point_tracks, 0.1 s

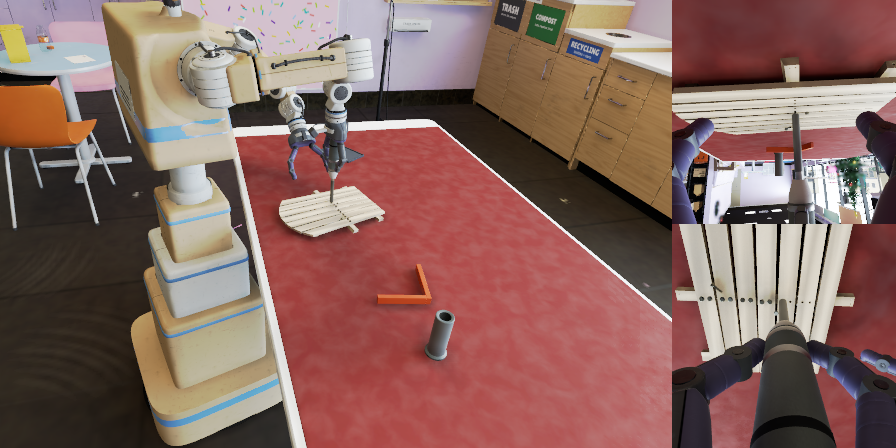R -6 -178 1352, -4 80 60, -51 -53 68, 25, tips 0 -20 145, 0 22 146. L -82 -173 1479, 29 95 -12, 88 -22 41, 109, tips 0 63 146, 0 -62 147. Base. Camera 758, 6 -83 -56
0: (334.4, 127.3, 1.280)
1: (336.7, 167.5, 1.337)
2: (329.2, 160.9, 1.367)
3: (0.000, -0.020, 0.145)
4: (0.000, 0.022, 0.146)
10: (300.1, 137.4, 1.492)
11: (327.7, 167.6, 1.505)
12: (292.4, 174.4, 1.452)
13: (0.000, 0.063, 0.146)
14: (0.000, -0.062, 0.147)
base: (0.000, 0.000, 0.000)

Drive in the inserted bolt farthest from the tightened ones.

0: (334.5, 128.8, 1.283)
1: (335.5, 167.8, 1.343)
2: (330.3, 163.3, 1.364)
3: (0.000, 0.005, 0.134)
4: (0.000, -0.016, 0.127)
14: (0.000, -0.063, 0.147)
